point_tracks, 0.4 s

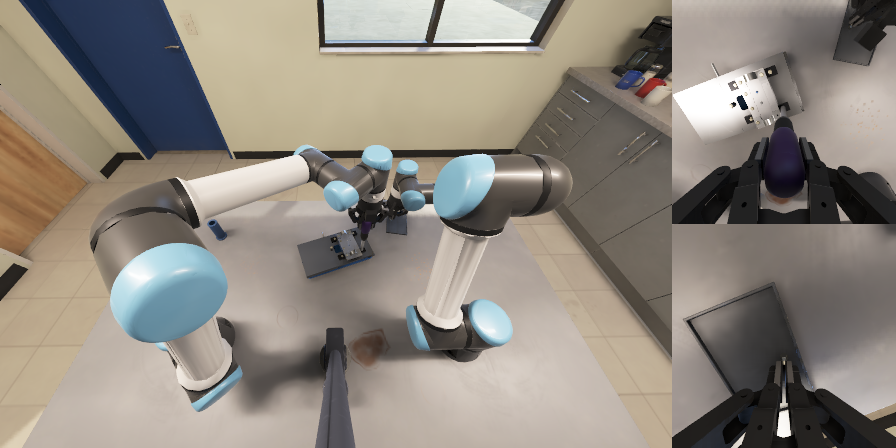R 268 -42 1066, 0 60 80, -87 -39 29, 3. L 106 -1 787, 1 59 81, 100 -1 0, 34. Camera 1616, 0 -60 -80
0: (397.1, 196.6, 0.970)
1: (393.7, 215.1, 1.063)
2: (389.2, 213.3, 1.069)
10: (369.2, 199.7, 0.690)
11: (373.0, 222.6, 0.787)
12: (357.6, 222.8, 0.787)

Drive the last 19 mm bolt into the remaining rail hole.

0: (397.1, 196.6, 0.970)
1: (393.4, 215.0, 1.063)
2: (389.4, 213.4, 1.069)
10: (369.1, 200.8, 0.694)
11: (371.5, 223.6, 0.790)
12: (358.9, 223.7, 0.790)
